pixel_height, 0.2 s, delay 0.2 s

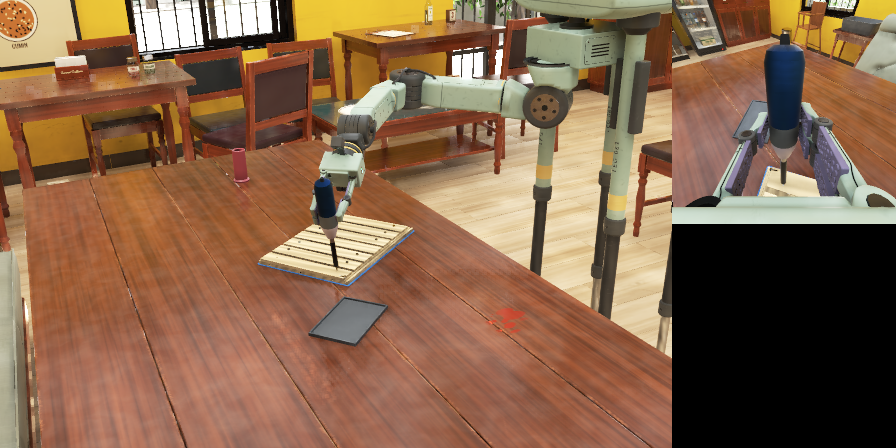R -41 525 1303, -26 44 -86, -96 -1 29, 37. Base. Camera 690, -2 39 92, 100 5 0

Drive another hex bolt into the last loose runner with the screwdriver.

R327211165500500500483 B500500500
